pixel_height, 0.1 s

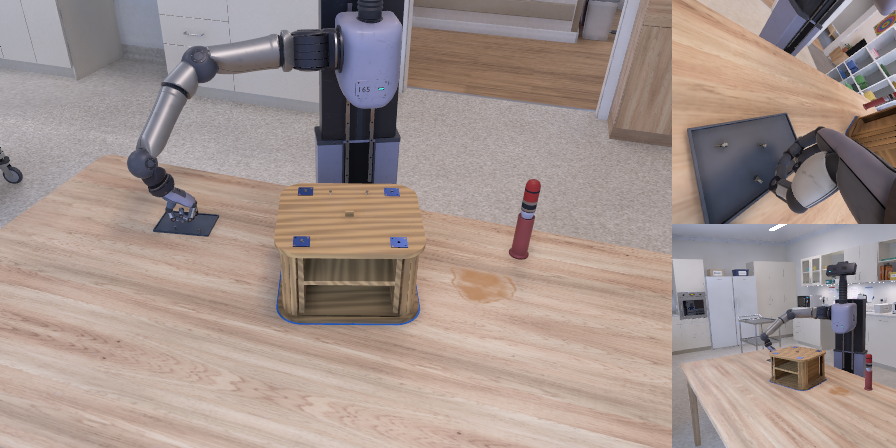R -389 889 1319, -15 99 -5, 95 15 28, 0, tips 15 34 90, 16 46 91, 6 37 56, -8 35 50. Base. Camera 912, 0 56 83, 100 -1 0

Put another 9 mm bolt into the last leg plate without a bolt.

R181220028500500500500t500501499i500499500m500500501r500499502 B500500500
